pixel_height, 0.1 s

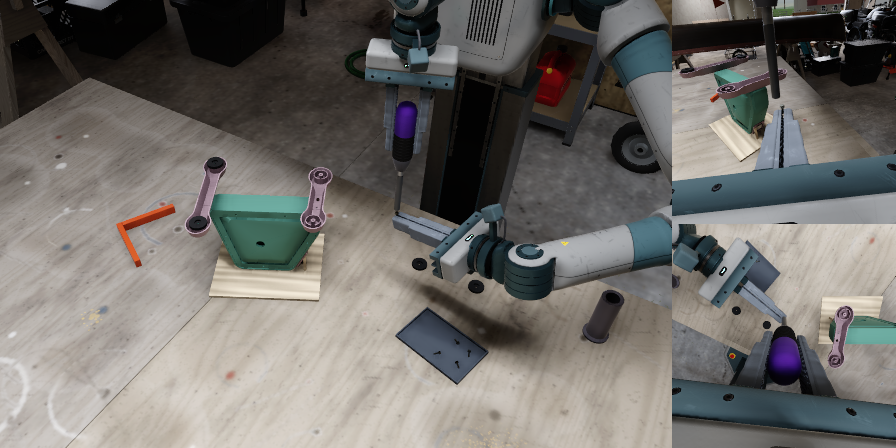R 111 598 801, 0 100 0, -98 0 19, 33. L 122 775 799, -68 25 69, 69 -8 72, 2. Base. Camera 976, 0 70 72, 100 0 0

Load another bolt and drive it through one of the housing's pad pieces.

R403141379500500500490 L400218205496502509498 B500500500
